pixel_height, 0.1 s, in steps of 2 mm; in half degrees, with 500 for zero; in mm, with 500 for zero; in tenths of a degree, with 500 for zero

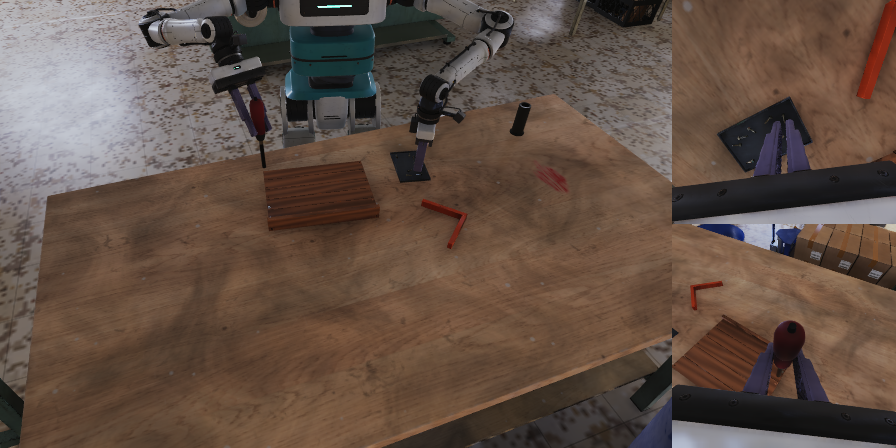R -187 669 1013, 39 72 -57, -82 0 -57, 29. L 254 895 1158, -4 100 1, -20 0 -98, 8. Base. Camera 1693, 0 70 71, 100 0 0

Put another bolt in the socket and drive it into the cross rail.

R259127512500500500472 L416166396500494500501 B500500500
